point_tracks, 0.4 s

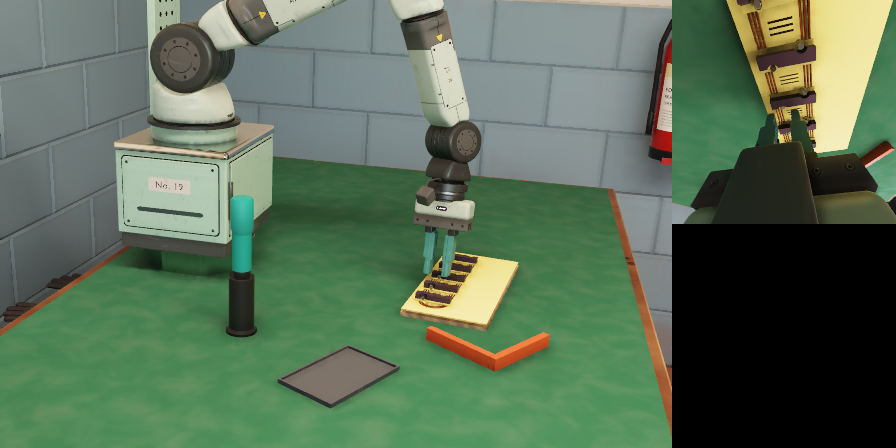R 177 77 1456, -10 98 14, 93 15 -33, 21. Camera 552, 4 -95 -31
0: (444.8, 199.1, 1.439)
1: (425.1, 265.0, 1.462)
2: (447.9, 268.8, 1.449)

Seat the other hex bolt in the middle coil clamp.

0: (443.4, 203.3, 1.427)
1: (425.3, 268.0, 1.463)
2: (448.0, 271.9, 1.450)
